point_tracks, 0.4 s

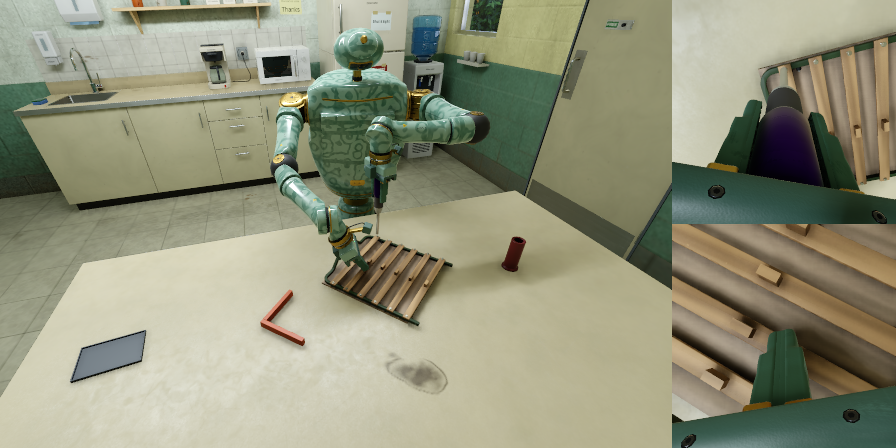R 87 130 987, 53 67 51, 10 55 -83, 0. L 140 -91 1049, 4 84 54, 46 47 -75, 36. Base. Camera 692, -3 -83 -55
0: (343.0, 239.9, 0.925)
1: (362.7, 263.2, 0.995)
2: (363.8, 267.5, 0.978)
10: (379.3, 160.3, 0.984)
11: (382.9, 198.6, 1.028)
12: (373.2, 191.7, 1.070)
base: (0.000, 0.000, 0.000)

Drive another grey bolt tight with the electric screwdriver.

0: (343.3, 241.6, 0.928)
1: (362.7, 264.8, 0.998)
2: (363.8, 269.1, 0.982)
10: (379.1, 161.0, 0.984)
11: (381.9, 198.6, 1.032)
12: (374.0, 192.9, 1.066)
